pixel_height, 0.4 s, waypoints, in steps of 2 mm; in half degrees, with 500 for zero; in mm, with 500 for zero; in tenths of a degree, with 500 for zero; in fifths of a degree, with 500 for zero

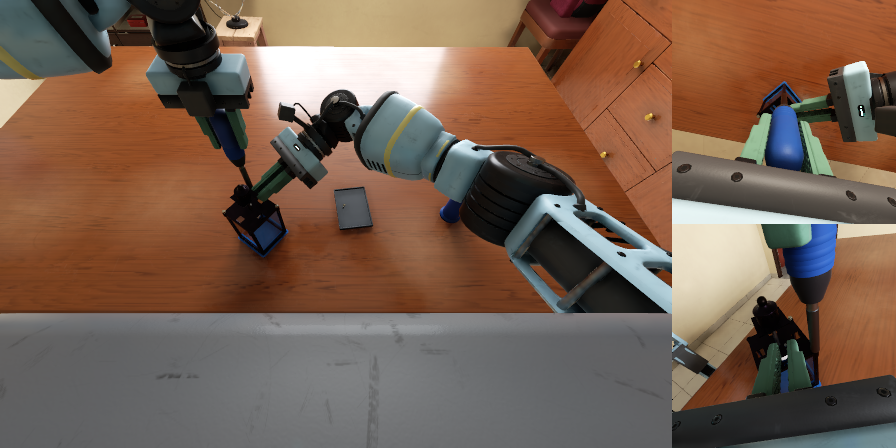R -142 413 310, -75 41 -52, -57 0 82, 9. L -172 304 332, -1 100 0, 100 1 0, 31. Base. Head 0 60. Camera 1300, 0 87 50, 100 0 0

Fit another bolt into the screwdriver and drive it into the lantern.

R261190444500500500501 L229141495500500500469 B500500500 E499499
